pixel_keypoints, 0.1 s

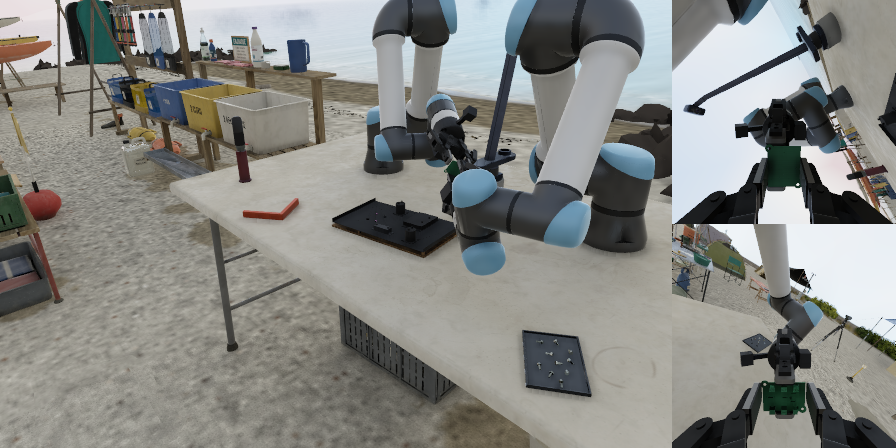R 285 -147 1159, -2 64 -77, -90 -35 -27, 47. L 279 -114 1130, 2 -63 77, -44 69 57, 32. Camera 590, -6 -91 -41

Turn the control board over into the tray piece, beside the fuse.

R611367500627410497612400503 L630472500614435498626414503
